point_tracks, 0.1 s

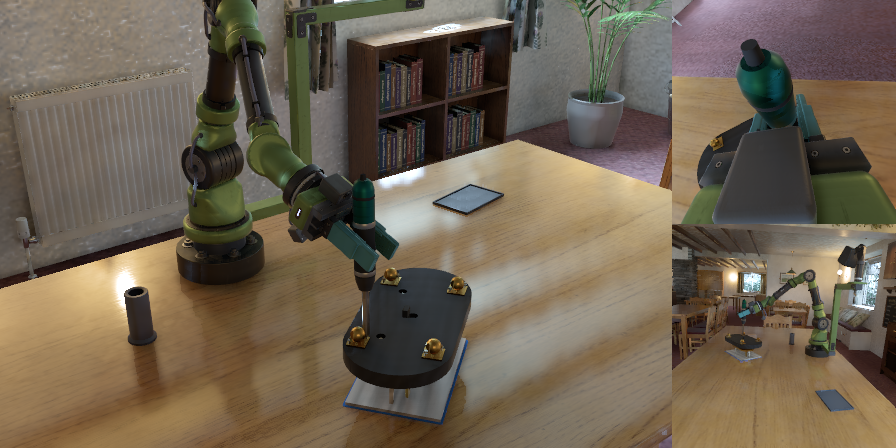R 56 38 1055, 70 62 -35, -64 32 -70, 35. Camera 718, -2 -91 -42
0: (314.8, 196.2, 1.097)
1: (389.0, 244.6, 1.074)
2: (364.3, 258.6, 1.036)

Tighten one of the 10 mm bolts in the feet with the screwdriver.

0: (318.6, 197.2, 1.093)
1: (384.9, 251.6, 1.060)
2: (375.9, 256.9, 1.046)
